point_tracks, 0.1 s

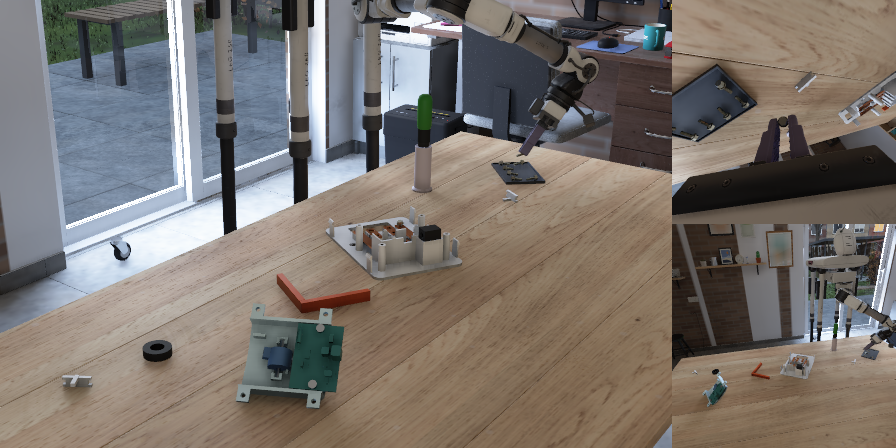R 439 -173 2252, -55 83 12, -8 9 -99, 13. Base. Camera 779, 0 -93 -37
0: (554.0, 104.8, 2.238)
1: (523.6, 148.4, 2.269)
2: (525.2, 148.6, 2.236)
base: (0.000, 0.000, 0.000)

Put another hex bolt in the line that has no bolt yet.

0: (550.7, 110.1, 2.192)
1: (523.1, 156.5, 2.212)
2: (522.9, 155.7, 2.192)
